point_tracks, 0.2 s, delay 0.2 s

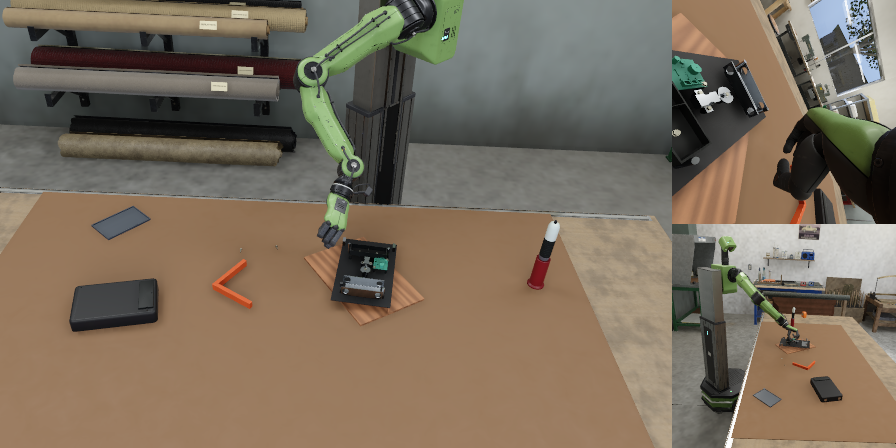R -36 54 1735, -51 76 39, 10 51 -86, 3, tips 18 34 107, 18 60 107, 6 44 74, -10 41 66. Base. Camera 1953, 4 -80 -60
0: (344.5, 209.1, 1.688)
1: (321.8, 240.3, 1.744)
2: (322.5, 244.7, 1.725)
3: (0.018, 0.034, 0.107)
4: (0.018, 0.060, 0.107)
5: (0.006, 0.044, 0.074)
6: (-0.010, 0.041, 0.066)
base: (0.000, 0.000, 0.000)

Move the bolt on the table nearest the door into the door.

0: (322.2, 201.2, 1.719)
1: (302.1, 231.2, 1.783)
2: (300.2, 234.7, 1.763)
6: (-0.010, 0.041, 0.067)
